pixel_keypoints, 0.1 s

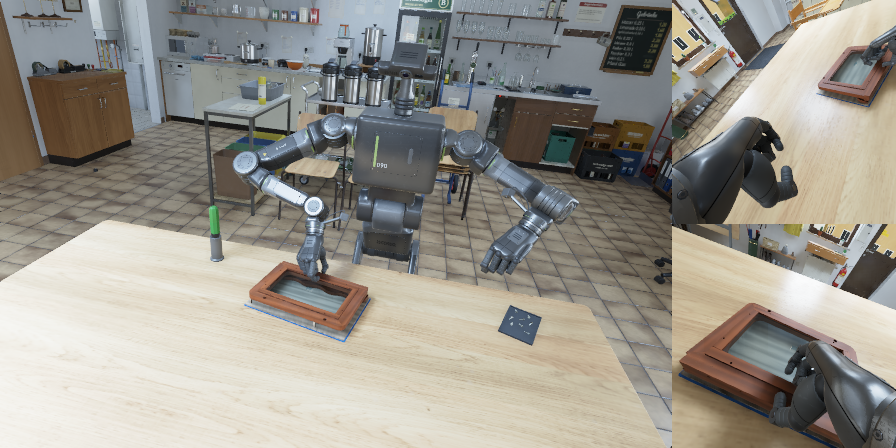R -49 171 1275, 21 92 32, -40 38 -83, 17, tips 17 23 107, 17 68 107, 6 43 73, -10 40 64, -21 39 58. L 404 122 1049, -17 80 57, 79 -24 57, 13, tips 17 -27 106, 18 -67 107, 7 -44 74, -10 -40 66, -21 -39 59. Base. Camera 779, 7 -89 -45

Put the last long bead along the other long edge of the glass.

R476518491486567488483572494t500502500i500499500m500500501r500500502l500500501 L672514500t500500500i500500500m500500500r500500499l500500500 B500500500
